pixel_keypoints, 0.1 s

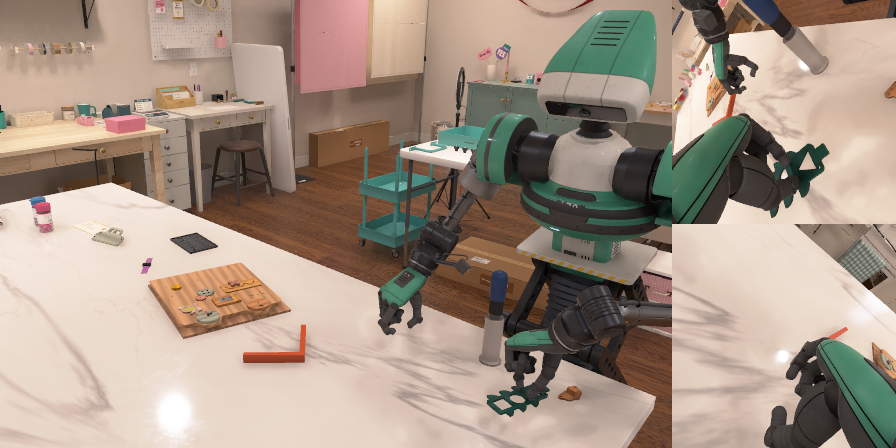R 141 235 1295, 1 93 36, -84 20 -50, 20, tips 17 22 107, 17 71 108, 7 44 75, -10 40 66, -21 39 60. L 331 286 1038, -17 95 26, 45 31 -84, 4, tips 16 -34 124, 16 -60 125, 7 -45 63, -10 -43 56, -22 -41 51. Base. Camera 713, 2 -94 -34

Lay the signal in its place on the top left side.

R565585500572654501555664499t499500500i500501500m500500499r500500500l500500500 L697628494685727494677720487t501489497i502511496m500500500r500501501l500500500 B500500500
